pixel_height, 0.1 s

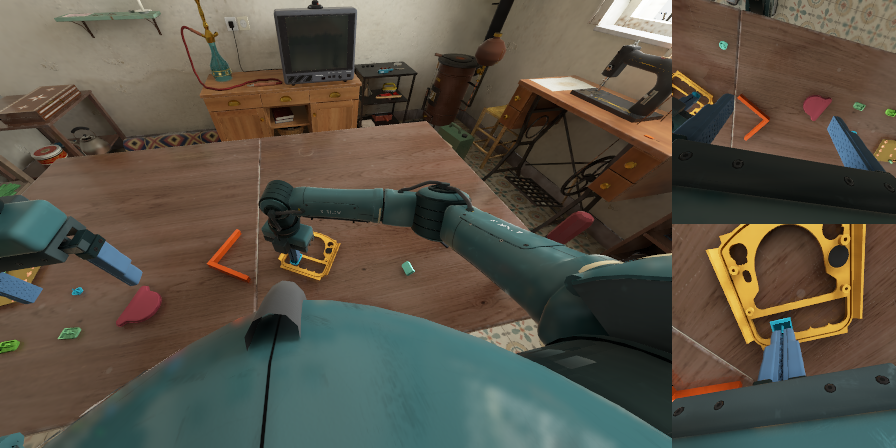R -112 522 318, 2 100 0, 94 -2 -34, 2. L -329 271 123, 0 100 0, -98 0 -20, 110. Base. Camera 570, 0 77 63, 100 0 0

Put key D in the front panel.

R294254044500500500498 L078283300500500500500 B500500500
